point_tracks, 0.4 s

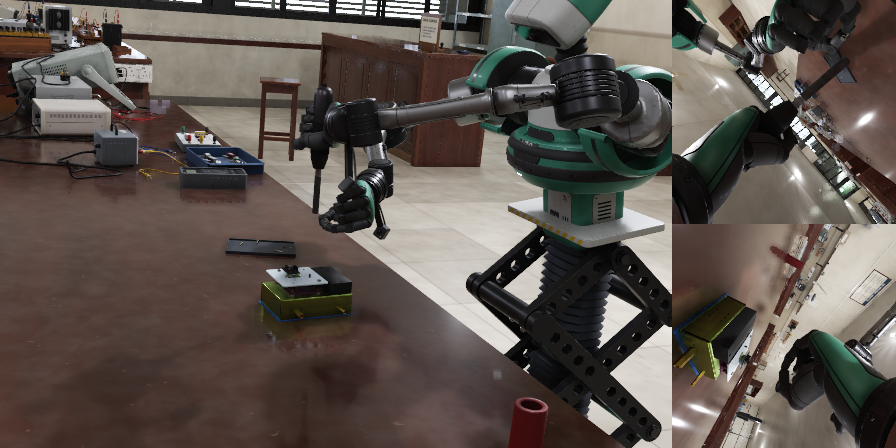R -25 5 1513, -86 29 -42, 49 22 -84, 0, tips 18 40 106, 19 53 108, 7 44 69, -10 41 62, -21 40 56. L -82 -159 1486, -88 -9 46, -46 1 -89, 0, tips 36 -63 103, 20 -36 70, 5 -35 70, -9 -30 67, -21 -29 65. Base. Camera 540, 8 -96 -26
0: (377.4, 206.6, 1.564)
1: (318.3, 224.7, 1.522)
2: (323.6, 227.2, 1.505)
3: (0.018, 0.040, 0.106)
4: (0.019, 0.053, 0.108)
5: (0.007, 0.044, 0.069)
6: (-0.010, 0.041, 0.062)
7: (-0.021, 0.040, 0.056)
10: (349.3, 135.1, 1.431)
11: (285.1, 131.5, 1.477)
12: (290.9, 132.5, 1.495)
13: (0.036, -0.063, 0.103)
14: (0.020, -0.036, 0.070)
15: (0.005, -0.035, 0.070)
16: (-0.009, -0.030, 0.067)
17: (-0.021, -0.029, 0.065)
base: (0.000, 0.000, 0.000)

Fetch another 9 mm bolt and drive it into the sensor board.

0: (367.5, 204.2, 1.548)
1: (307.8, 222.0, 1.504)
2: (313.3, 224.8, 1.487)
3: (0.018, 0.042, 0.105)
4: (0.019, 0.052, 0.107)
5: (0.006, 0.044, 0.069)
10: (349.5, 134.3, 1.431)
11: (285.4, 131.1, 1.477)
12: (291.2, 132.1, 1.495)
13: (0.034, -0.065, 0.102)
14: (0.022, -0.043, 0.056)
15: (0.005, -0.045, 0.056)
16: (-0.011, -0.040, 0.051)
17: (-0.023, -0.041, 0.048)
